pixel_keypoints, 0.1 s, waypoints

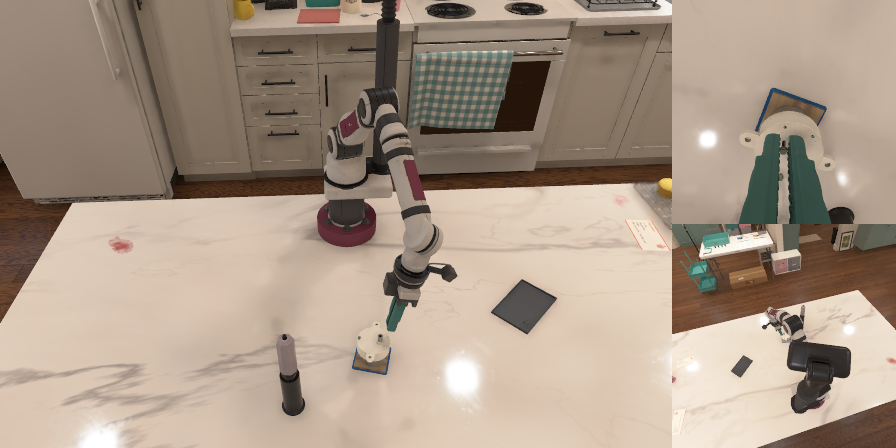R 118 209 1076, -17 76 63, 5 64 -76, 6. Camera 964, -2 -77 -64

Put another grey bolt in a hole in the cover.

R567594506552645504554657508
